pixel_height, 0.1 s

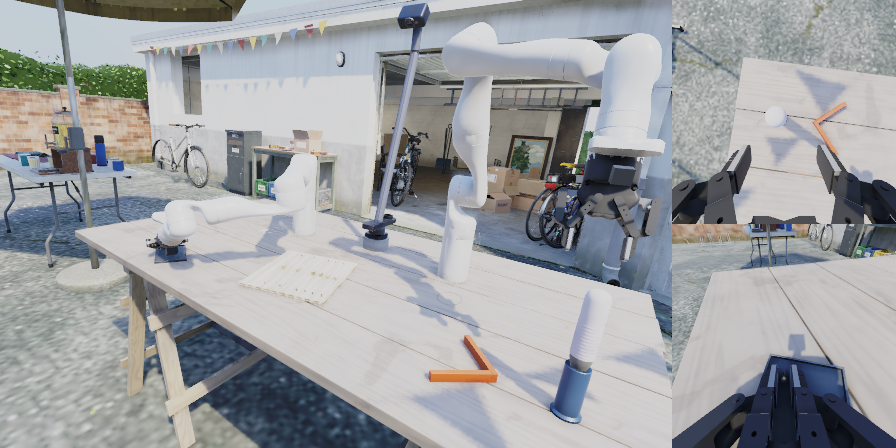R -564 440 1158, -50 52 69, 81 0 58, 13. L 441 169 556, -16 94 -30, -87 0 49, 71. Camera 466, 2 27 96, 100 -6 0

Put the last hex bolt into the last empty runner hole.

R164244024500500500487 L596244297
